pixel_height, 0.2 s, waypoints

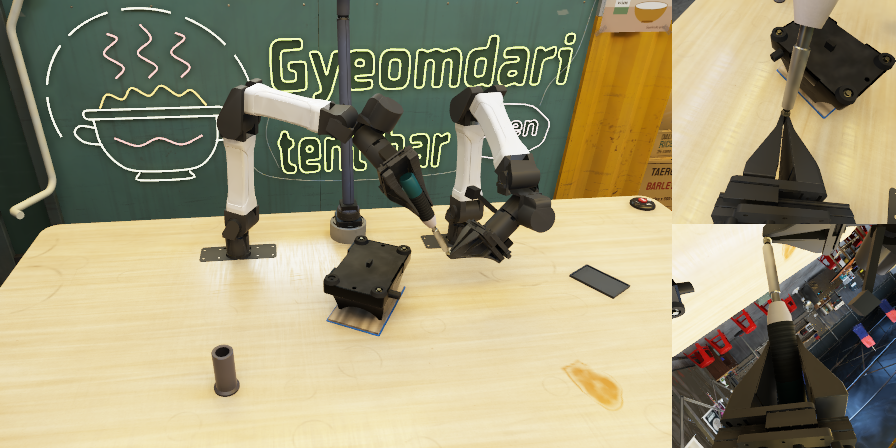R 178 499 951, 57 40 -72, 80 -48 36, 31. L 255 618 963, -69 64 -34, -32 15 93, 3. Camera 761, 0 49 87, 100 -1 0

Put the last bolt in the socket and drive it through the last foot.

R421206263500500500489 L451252145500500500497
